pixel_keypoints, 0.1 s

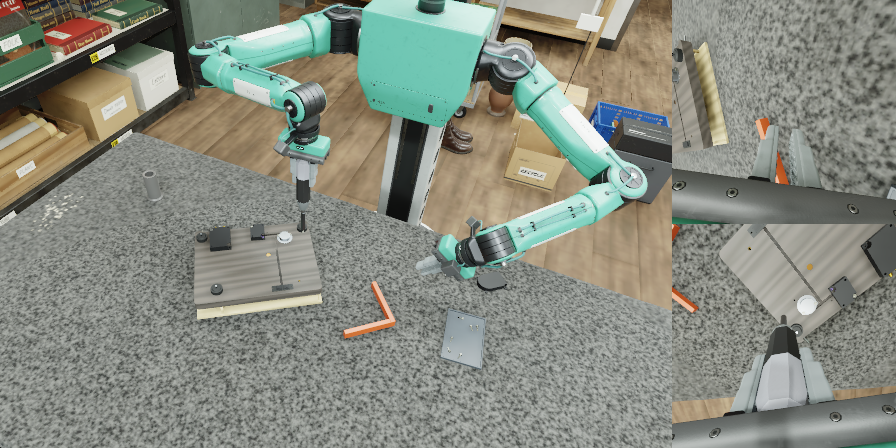R -78 -109 1141, -5 72 69, -95 -26 20, 32. L 223 112 1202, -64 32 69, 67 68 31, 12. Base. Camera 1751, 6 -72 -69

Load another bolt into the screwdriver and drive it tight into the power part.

R444368502453434503438428501 L628549491596579491589568499 B500500500
